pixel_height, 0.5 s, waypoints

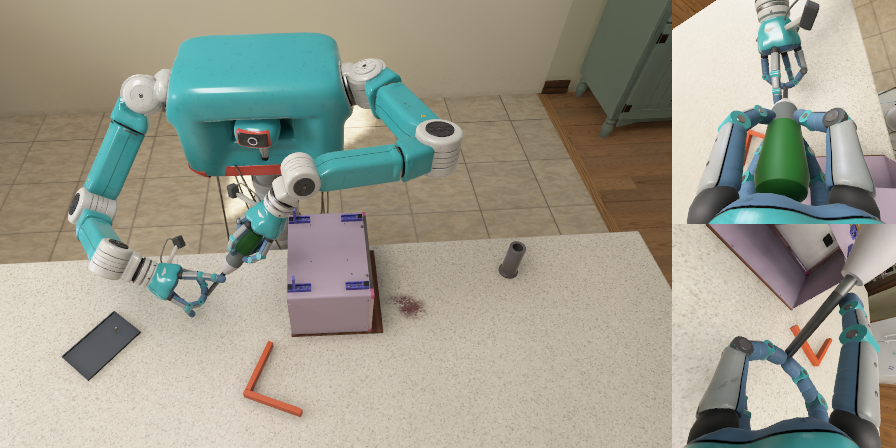R -293 975 625, 83 55 -7, -4 -7 -100, 0, tips 0 -6 110, 77 0 122, 0 5 111, -83 0 119. L -199 850 658, -60 77 -24, -52 -14 84, 27, tips 0 23 122, 21 0 123, 0 -18 122, -21 0 122. Base. Camera 1088, -1 76 65, 100 1 0

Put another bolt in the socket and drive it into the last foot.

R206294116500500500501t500505497i500500500m500491493r499500499 L242249240500500500486t500476487i460497469m502538468r538496472
